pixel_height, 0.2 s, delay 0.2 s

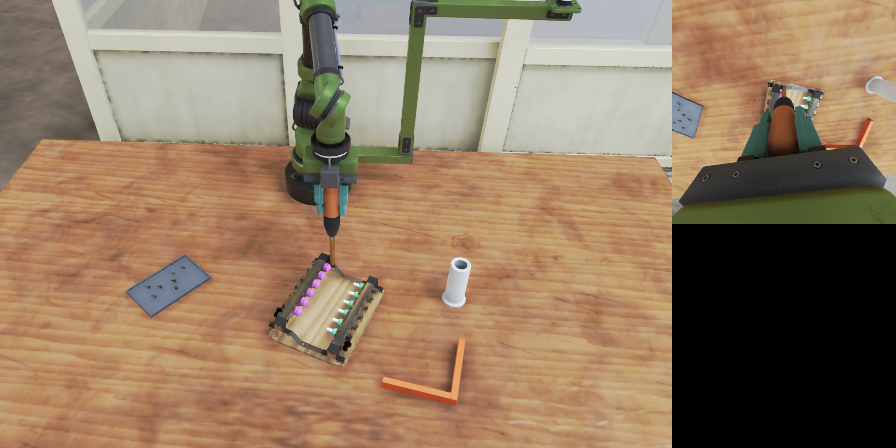R -11 682 796, 0 100 0, 100 0 -6, 32. Camera 884, 0 68 74, 100 0 0

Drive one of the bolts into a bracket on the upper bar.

R331203204500500500483
